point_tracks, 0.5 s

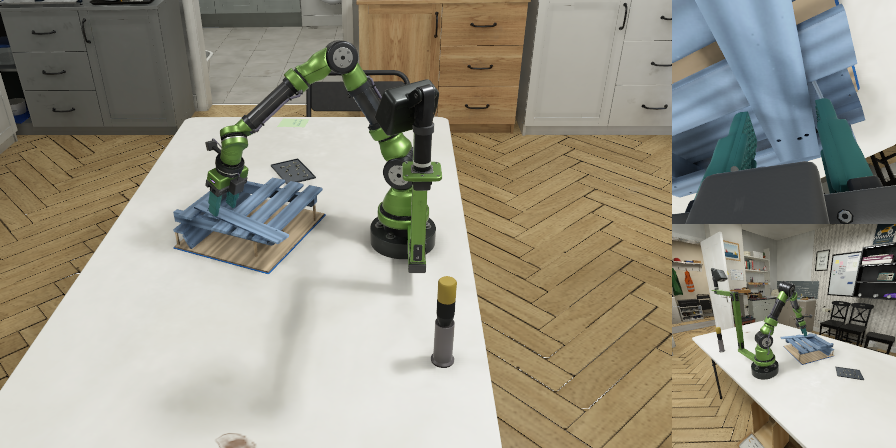R -290 -47 1727, -24 70 67, -66 40 -64, 47. Camera 971, -3 -85 -52
0: (227.6, 169.2, 1.647)
1: (231.5, 199.7, 1.749)
2: (211.4, 209.6, 1.706)

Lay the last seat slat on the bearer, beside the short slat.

0: (261.6, 179.2, 1.581)
1: (252.8, 203.9, 1.687)
2: (231.7, 203.9, 1.655)
